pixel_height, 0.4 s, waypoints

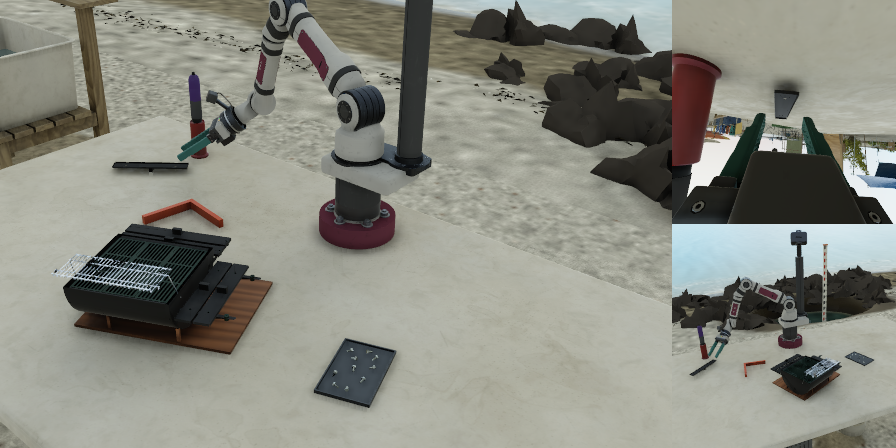R -377 785 1785, -83 56 -1, 1 0 -100, 46. Camera 839, 1 49 87, 100 -1 0

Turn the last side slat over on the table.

R184160027500501500500
